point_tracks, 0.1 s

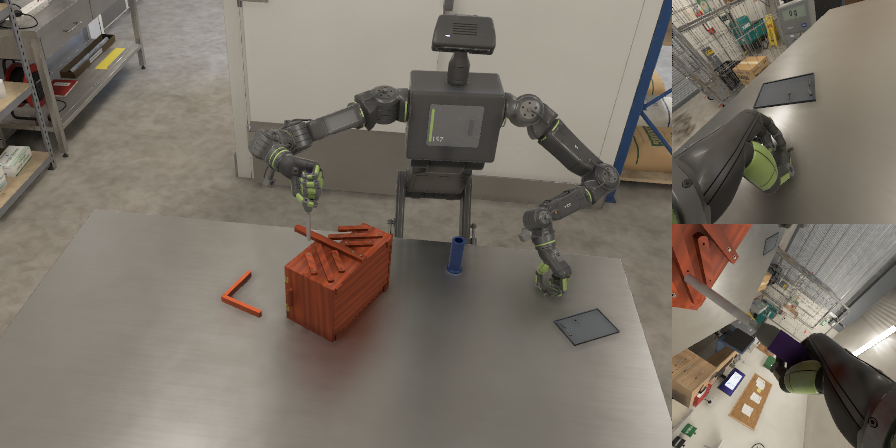R -64 -52 1605, 10 70 -71, 99 2 16, 0, tips 35 63 103, 20 37 69, 6 36 68, -9 33 63, -22 37 55. L 615 206 1961, -18 90 38, -72 -39 57, 0, tips 18 -36 106, 19 -58 108, 6 -44 74, -10 -40 66, -21 -39 59. Base. Camera 2090, 1 -80 -60
0: (304.9, 168.9, 1.690)
1: (304.0, 201.0, 1.603)
2: (312.3, 201.2, 1.606)
3: (0.035, 0.063, 0.103)
4: (0.020, 0.037, 0.069)
5: (0.006, 0.036, 0.068)
6: (-0.009, 0.033, 0.063)
7: (-0.022, 0.037, 0.055)
10: (559.0, 257.1, 1.915)
11: (543.0, 292.0, 1.967)
12: (549.3, 295.2, 1.955)
13: (0.018, -0.036, 0.106)
14: (0.019, -0.058, 0.108)
15: (0.006, -0.044, 0.074)
16: (-0.010, -0.040, 0.066)
17: (-0.021, -0.039, 0.059)
base: (0.000, 0.000, 0.000)

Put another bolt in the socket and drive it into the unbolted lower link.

0: (305.0, 168.6, 1.690)
1: (304.1, 200.8, 1.603)
2: (312.5, 201.0, 1.606)
3: (0.034, 0.066, 0.101)
4: (0.021, 0.044, 0.057)
5: (0.006, 0.044, 0.059)
6: (-0.010, 0.043, 0.052)
10: (558.7, 257.9, 1.917)
11: (542.8, 292.7, 1.968)
12: (549.1, 295.9, 1.957)
14: (0.018, -0.058, 0.108)
